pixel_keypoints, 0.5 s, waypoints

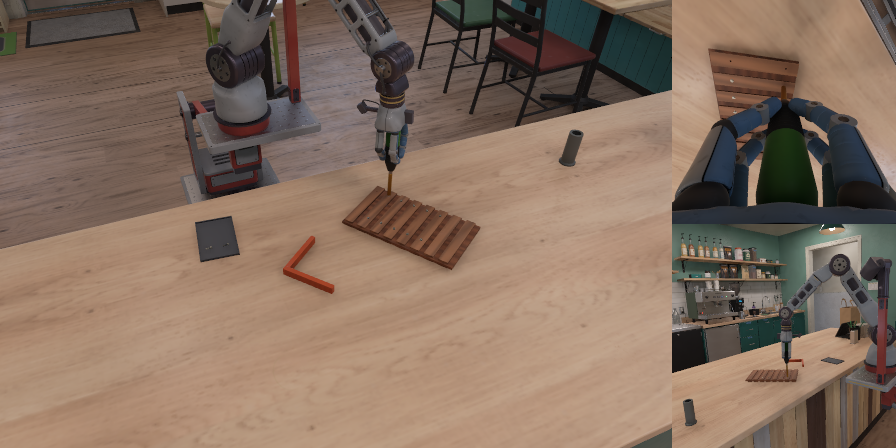R 143 -176 1378, 6 75 65, 41 -62 67, 7, tips 21 -10 145, 18 13 146, -18 12 145, -18 -12 145. Base. Camera 928, 0 -75 -66

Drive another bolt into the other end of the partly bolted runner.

R555337503553401504555395501t497511495i501478489m501480490r501522489
